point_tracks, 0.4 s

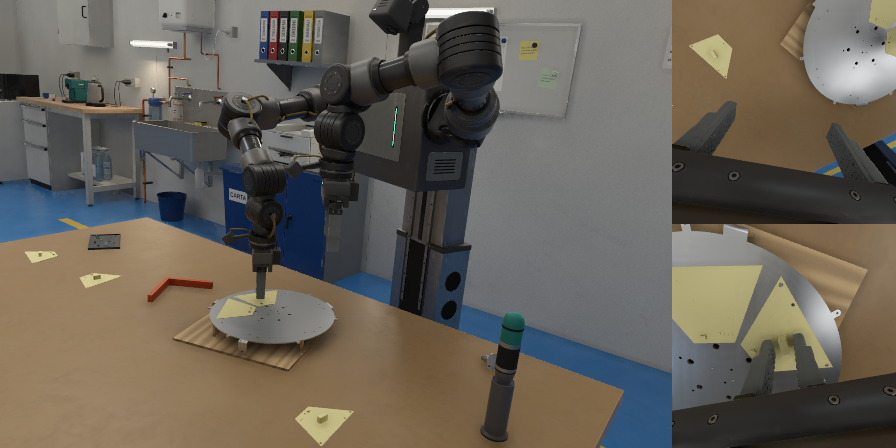R -190 169 1359, -8 96 27, -16 -28 94, 22. L -10 25 1068, -8 96 26, -7 -27 96, 100. Base. Camera 1353, 7 -96 -26
0: (261.4, 245.1, 1.326)
1: (259.6, 293.8, 1.339)
2: (259.1, 287.1, 1.379)
10: (334.8, 175.7, 1.036)
11: (328.3, 227.2, 1.125)
12: (332.2, 245.0, 1.010)
base: (0.000, 0.000, 0.000)

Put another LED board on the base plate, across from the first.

0: (256.7, 214.4, 1.336)
1: (254.9, 263.0, 1.350)
2: (254.5, 257.3, 1.389)
10: (334.3, 189.1, 1.021)
11: (326.9, 243.0, 1.091)
12: (332.6, 256.4, 1.014)
